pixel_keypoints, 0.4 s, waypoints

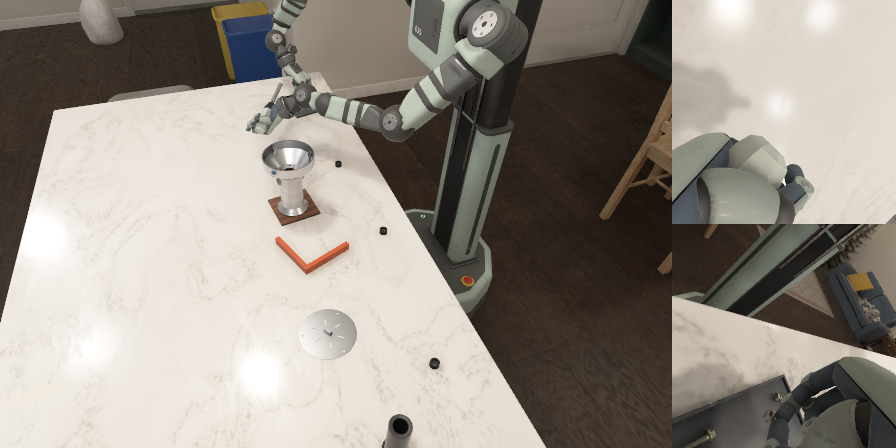R -117 -452 1631, 1 76 65, 79 39 -47, 0, tips 15 35 89, 16 46 91, 6 38 53, -8 36 47. L -267 -298 1357, -100 -6 -4, 7 -64 -76, 0, tips 30 -50 88, 17 -30 66, 5 -28 63, -7 -24 59. Base. Camera 1613, -1 -71 -70

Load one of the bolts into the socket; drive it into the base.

R462250481462299484464302481t501508495i501491494m500500500r500500500 L449351499409342500409351500t498490495i500494477m501493478r499491479 B500500500
